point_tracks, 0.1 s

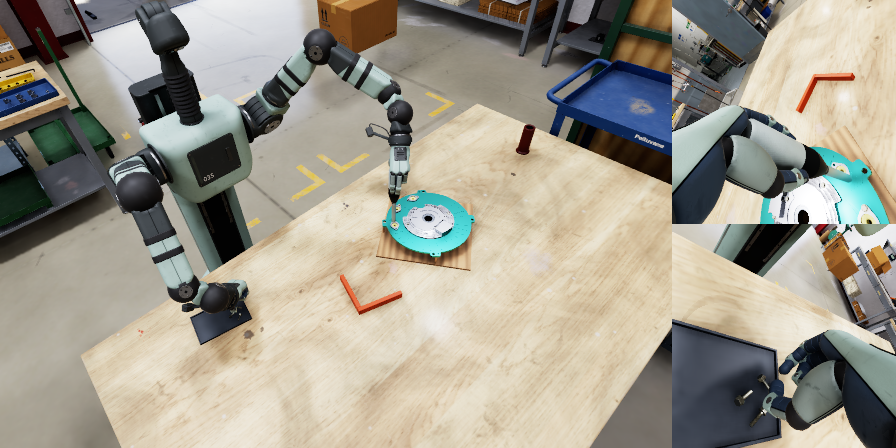R -272 221 1148, 7 69 72, 11 -72 68, 3, tips 15 28 91, 15 51 92, 5 36 62, -8 34 56. L 167 -108 1185, 4 72 69, 2 -69 72, 27, tips 10 -19 104, 20 -58 105, 6 -59 105, -9 -36 47. Base. Camera 983, -7 -69 -72
0: (225.7, 276.9, 1.062)
1: (235.8, 306.3, 1.140)
2: (238.0, 299.2, 1.156)
3: (0.015, 0.028, 0.091)
4: (0.015, 0.051, 0.092)
5: (0.005, 0.036, 0.062)
6: (-0.008, 0.034, 0.056)
10: (396.1, 150.0, 1.102)
11: (392.7, 180.2, 1.202)
12: (394.0, 190.5, 1.169)
13: (0.010, -0.019, 0.104)
14: (0.020, -0.058, 0.105)
15: (0.006, -0.059, 0.105)
16: (-0.009, -0.036, 0.047)
base: (0.000, 0.000, 0.000)

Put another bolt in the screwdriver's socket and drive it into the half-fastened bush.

0: (225.9, 276.9, 1.062)
1: (236.0, 306.3, 1.140)
2: (238.2, 299.2, 1.156)
3: (0.015, 0.028, 0.090)
4: (0.016, 0.051, 0.092)
10: (396.5, 151.1, 1.105)
11: (393.1, 182.7, 1.200)
12: (394.0, 189.7, 1.177)
13: (0.017, -0.050, 0.092)
14: (0.018, -0.041, 0.100)
15: (0.005, -0.044, 0.100)
